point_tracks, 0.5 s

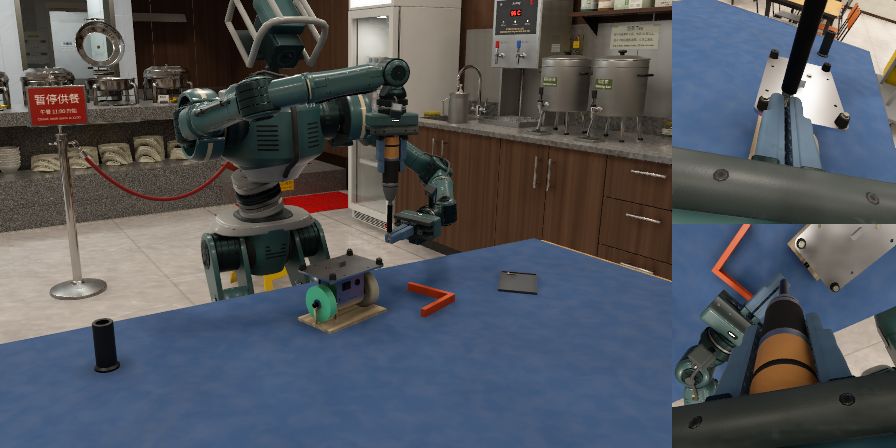R 125 -131 1471, 0 97 26, -97 7 -25, 37. L 131 32 1522, -70 31 -64, -70 -18 68, 2. Base. Camera 590, -1 -97 -26
0: (390.9, 112.2, 1.441)
1: (401.6, 165.0, 1.478)
2: (378.1, 166.1, 1.464)
10: (422.3, 220.8, 1.599)
11: (387.2, 235.7, 1.530)
12: (394.5, 237.6, 1.514)
base: (0.000, 0.000, 0.000)

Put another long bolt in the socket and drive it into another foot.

0: (391.2, 113.8, 1.442)
1: (400.7, 166.5, 1.479)
2: (379.5, 167.5, 1.467)
10: (422.3, 220.2, 1.598)
11: (387.0, 234.5, 1.529)
12: (394.6, 236.5, 1.513)
